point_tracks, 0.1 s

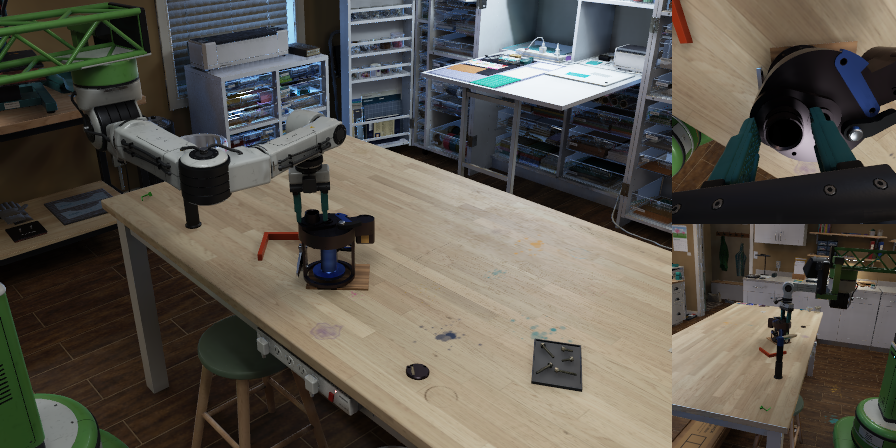R -58 -21 1670, 5 90 44, 100 -6 1, 52. Base. Camera 896, -2 -90 -44
0: (307.9, 168.2, 1.617)
1: (296.2, 215.0, 1.670)
2: (325.9, 213.3, 1.671)
base: (0.000, 0.000, 0.000)

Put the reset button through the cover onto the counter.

0: (307.8, 164.8, 1.613)
1: (296.1, 211.8, 1.666)
2: (325.9, 210.1, 1.667)
